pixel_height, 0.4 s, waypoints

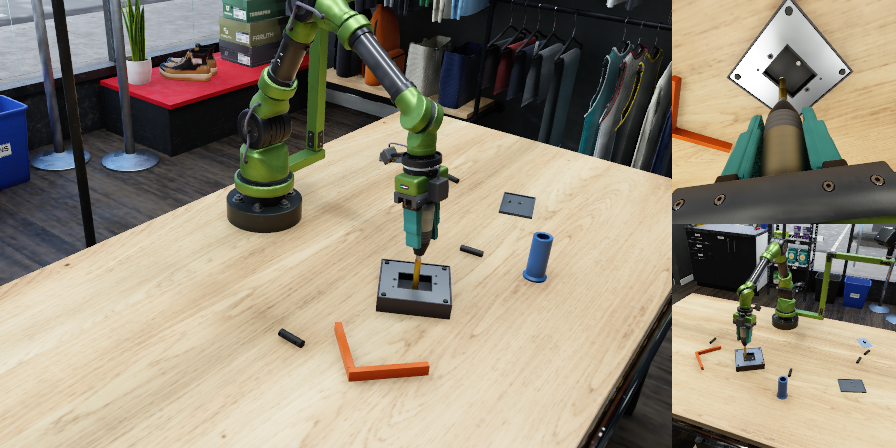R 184 591 1061, 10 99 -9, 69 0 72, 39. Camera 732, 2 48 88, 100 -5 0

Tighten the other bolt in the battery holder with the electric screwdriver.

R424223156500500500490
